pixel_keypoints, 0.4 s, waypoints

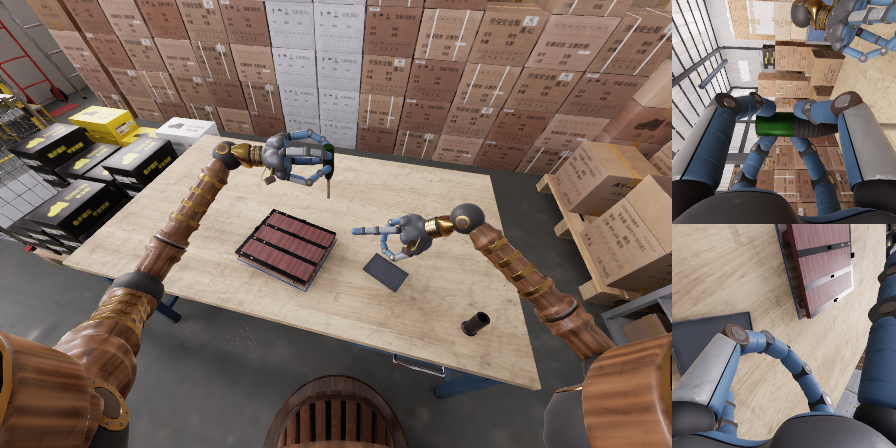R 156 65 832, -66 28 70, 3 -92 40, 0, tips 0 -8 162, 140 0 163, 0 7 162, -134 0 167. L -27 -191 700, 100 2 1, -2 100 6, 38, tips 0 30 176, 30 2 177, -1 -27 176, -28 -2 176. Base. Head 0 50. Camera 834, 0 -64 -77

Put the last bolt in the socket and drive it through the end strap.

R584511501546515473547508474t500501499i500500500m500498498r500500500 L489370373536389357538363357t497479488i470480481m519531480r528520482 B500500500 E499501
